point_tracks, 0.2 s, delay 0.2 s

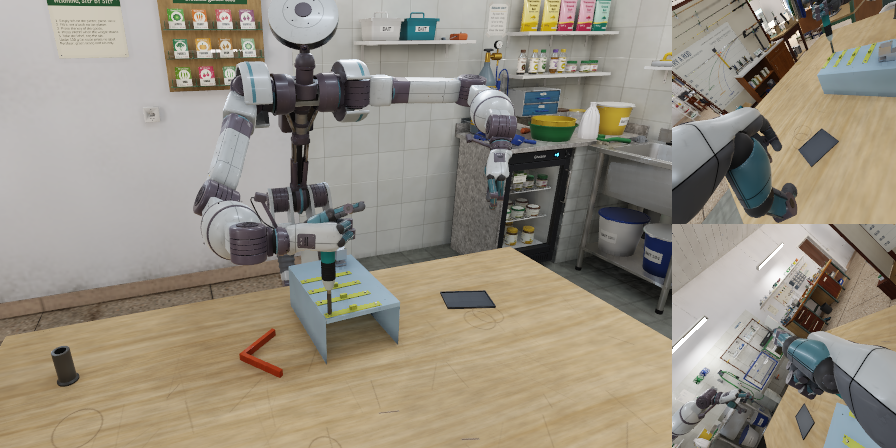R 35 -5 1091, 61 -24 75, 79 23 -57, 0, tips 84 118 98, 32 47 78, 7 48 82. L 499 -69 1459, 1 93 37, 18 -36 91, 39, tips 22 -18 143, 22 -99 144, 8 -55 93. Base. Camera 752, -1 -93 -37
0: (317.4, 234.0, 1.001)
1: (346.2, 220.0, 1.097)
2: (352.9, 221.9, 1.085)
3: (0.084, 0.118, 0.098)
4: (0.032, 0.047, 0.078)
5: (0.007, 0.048, 0.082)
10: (494.4, 165.3, 1.415)
11: (488.8, 198.9, 1.485)
12: (491.2, 204.7, 1.432)
13: (0.022, -0.018, 0.143)
14: (0.022, -0.099, 0.144)
15: (0.008, -0.055, 0.093)
base: (0.000, 0.000, 0.000)

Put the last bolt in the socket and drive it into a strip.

0: (317.6, 235.8, 1.002)
1: (346.3, 221.7, 1.098)
2: (353.0, 223.6, 1.086)
3: (0.083, 0.118, 0.098)
4: (0.032, 0.050, 0.073)
5: (0.007, 0.051, 0.074)
10: (494.5, 165.3, 1.414)
11: (488.9, 198.9, 1.485)
12: (491.3, 204.7, 1.431)
14: (0.022, -0.098, 0.144)
